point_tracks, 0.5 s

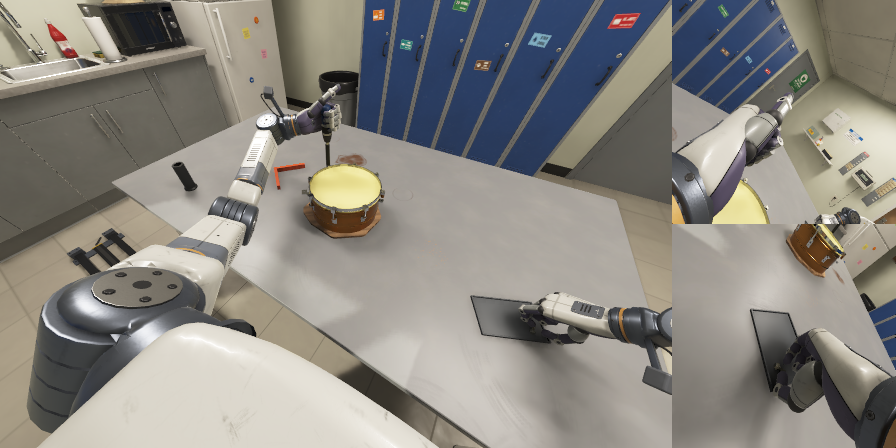R 464 244 520, 0 67 74, -65 -56 51, 4, tips 18 33 106, 18 61 107, 6 43 74, -10 40 66, -21 39 60. L 21 -300 624, 84 34 -43, -53 73 -44, 0, tips 66 -95 80, 22 -36 68, 5 -34 65, -11 -32 64, -27 -37 69. Base. Head 32 48. Camera 560, 0 -68 -74
0: (576.2, 308.0, 0.431)
1: (540.7, 332.4, 0.514)
2: (529.3, 324.2, 0.526)
3: (0.018, 0.033, 0.106)
4: (0.018, 0.061, 0.107)
5: (0.006, 0.043, 0.074)
6: (-0.010, 0.040, 0.066)
7: (-0.021, 0.039, 0.060)
10: (308.7, 109.9, 0.675)
11: (340.7, 117.3, 0.619)
12: (344.4, 113.6, 0.628)
13: (0.066, -0.095, 0.080)
14: (0.022, -0.036, 0.068)
15: (0.005, -0.034, 0.065)
16: (-0.011, -0.032, 0.064)
17: (-0.027, -0.037, 0.069)
base: (0.000, 0.000, 0.000)
head: (0.566, 0.831)

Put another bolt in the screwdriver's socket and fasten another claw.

0: (575.8, 307.6, 0.432)
1: (540.5, 332.1, 0.515)
2: (529.1, 323.9, 0.527)
4: (0.018, 0.061, 0.108)
5: (0.006, 0.043, 0.075)
10: (309.0, 112.2, 0.682)
11: (340.6, 119.3, 0.625)
12: (344.3, 115.7, 0.634)
13: (0.064, -0.096, 0.080)
14: (0.022, -0.036, 0.064)
15: (0.005, -0.037, 0.060)
16: (-0.012, -0.034, 0.060)
17: (-0.027, -0.038, 0.067)
